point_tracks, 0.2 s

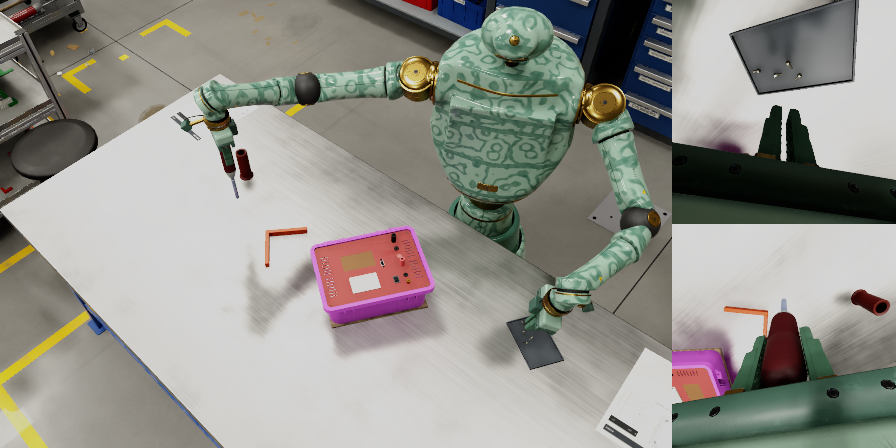R -310 -192 1769, 6 64 77, -39 -69 61, 35. L 504 259 1613, -21 50 84, -23 81 -54, 7. Base. Camera 1521, -6 -64 -76
0: (217.4, 123.1, 1.677)
1: (228.6, 161.4, 1.752)
2: (223.1, 149.3, 1.785)
10: (552.9, 304.5, 1.513)
11: (529.3, 327.5, 1.606)
12: (529.9, 318.1, 1.621)
base: (0.000, 0.000, 0.000)

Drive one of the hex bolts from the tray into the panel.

0: (217.4, 122.7, 1.676)
1: (228.0, 159.6, 1.755)
2: (223.8, 150.3, 1.781)
10: (551.4, 311.5, 1.537)
11: (525.9, 333.2, 1.629)
12: (528.4, 324.3, 1.645)
base: (0.000, 0.000, 0.001)
